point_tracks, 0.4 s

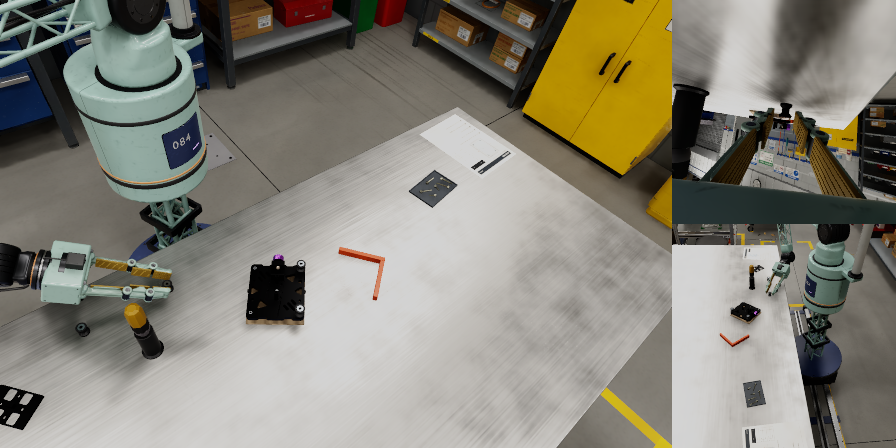R -439 147 1102, 88 18 45, -16 -77 62, 40. Base. Camera 1011, 9 -64 -76
0: (105.4, 275.9, 1.048)
1: (157.7, 292.3, 1.083)
2: (159.8, 271.7, 1.121)
base: (0.000, 0.000, 0.000)

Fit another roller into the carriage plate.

0: (106.8, 277.9, 1.056)
1: (158.7, 294.3, 1.091)
2: (160.8, 273.7, 1.129)
